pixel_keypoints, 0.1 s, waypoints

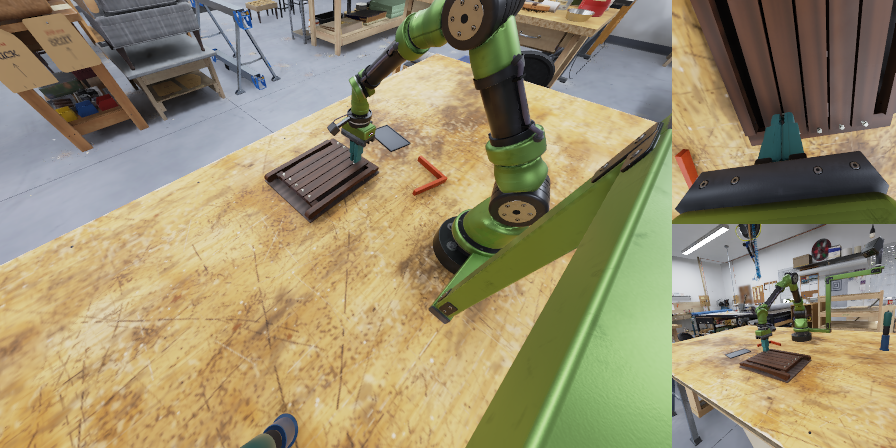R 66 -222 743, 0 57 82, -69 -59 41, 5. Camera 536, 0 -57 -82

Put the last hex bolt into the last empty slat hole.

R524344499522397502519394497
